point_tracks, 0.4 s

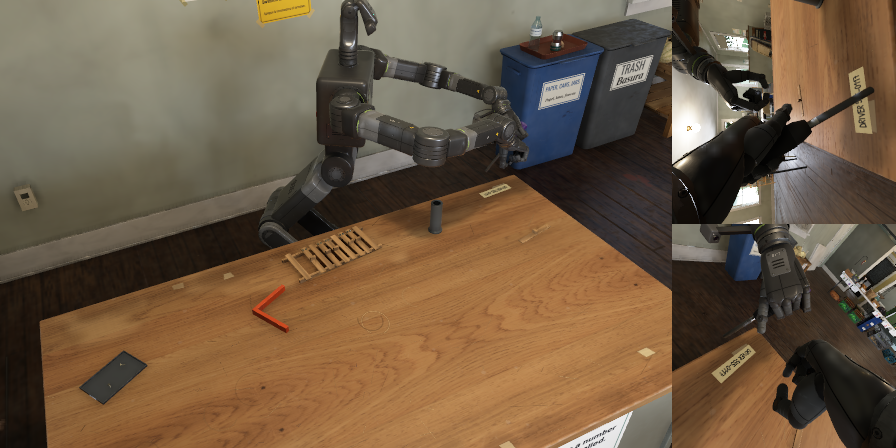R 588 -196 2034, 4 80 59, 75 -42 52, 3, tips 18 34 107, 18 60 108, 6 44 74, -10 40 66, -21 39 60. L 670 -272 2141, 68 71 18, 33 -51 80, 0, tips 65 -96 79, 21 -29 73, 5 -27 63, -11 -25 57, -29 -45 74. Base. Camera 2001, -5 -80 -59
0: (511.9, 134.4, 1.962)
1: (505.1, 166.9, 2.028)
2: (509.1, 164.5, 2.039)
3: (0.018, 0.034, 0.107)
4: (0.018, 0.060, 0.108)
5: (0.006, 0.044, 0.074)
6: (-0.010, 0.040, 0.066)
7: (-0.021, 0.039, 0.060)
10: (500.2, 122.8, 2.120)
11: (521.6, 146.4, 2.149)
12: (521.2, 148.6, 2.133)
13: (0.065, -0.096, 0.079)
14: (0.021, -0.029, 0.073)
15: (0.005, -0.027, 0.063)
16: (-0.011, -0.025, 0.057)
17: (-0.029, -0.045, 0.074)
base: (0.000, 0.000, 0.000)

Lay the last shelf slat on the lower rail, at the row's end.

0: (512.0, 134.5, 1.962)
1: (505.1, 167.1, 2.027)
2: (509.2, 164.6, 2.039)
5: (0.006, 0.044, 0.073)
6: (-0.010, 0.041, 0.066)
7: (-0.021, 0.039, 0.059)
10: (500.3, 122.7, 2.118)
11: (521.6, 146.3, 2.148)
12: (521.2, 148.6, 2.132)
13: (0.064, -0.096, 0.080)
14: (0.022, -0.029, 0.069)
15: (0.005, -0.028, 0.061)
16: (-0.011, -0.026, 0.054)
base: (0.041, 0.028, 0.012)
